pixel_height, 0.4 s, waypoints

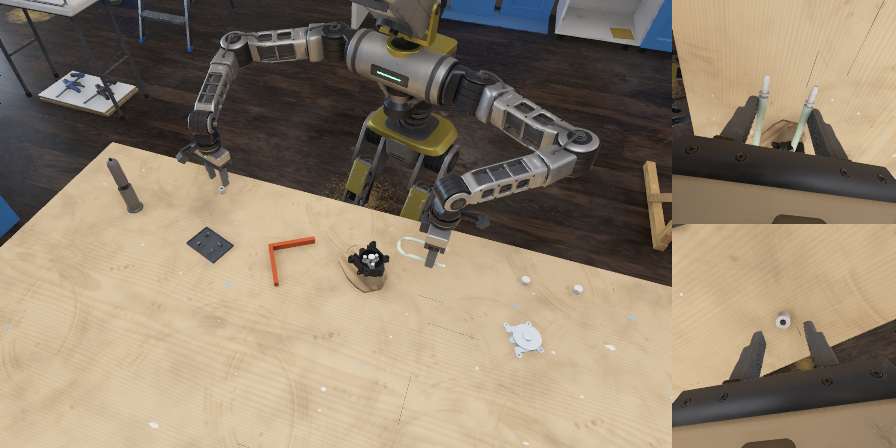R -364 943 983, 1 100 0, -80 0 60, 48. L 232 871 647, -3 100 1, -36 0 -93, 61. Base. Camera 1002, 0 76 65, 100 1 0

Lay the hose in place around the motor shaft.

R218177060500501501500 L422235162503440500492 B500500500
